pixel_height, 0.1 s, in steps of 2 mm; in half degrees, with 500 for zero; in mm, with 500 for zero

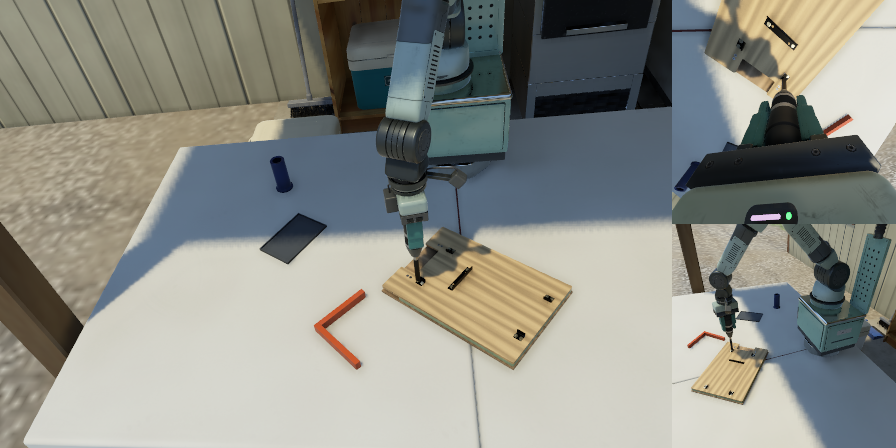R 31 733 753, 1 100 0, 7 0 -100, 36. Camera 1654, -11 67 74, 99 16 0

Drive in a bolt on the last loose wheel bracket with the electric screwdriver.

R415233461500500501464
